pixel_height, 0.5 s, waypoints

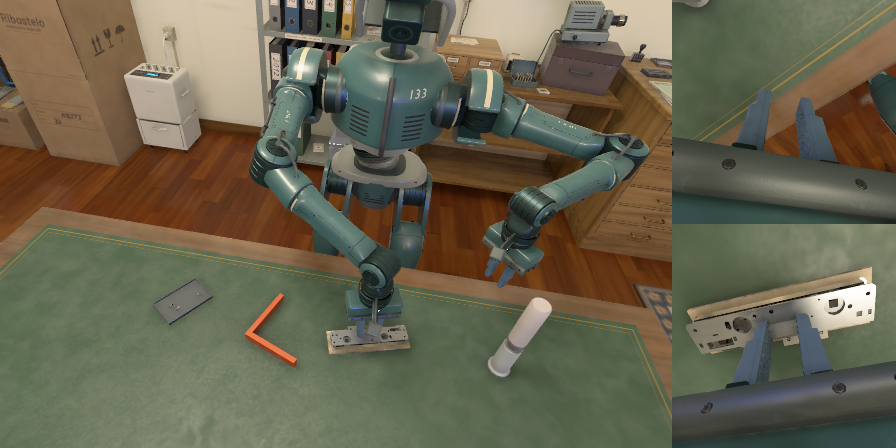R 114 755 474, 0 100 -2, -99 0 -13, 25. L 402 664 567, 0 100 1, -50 0 86, 25. Base. Camera 796, 4 68 73, 100 -6 0

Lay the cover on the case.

R367330037502500500475 L495275132 B500500500
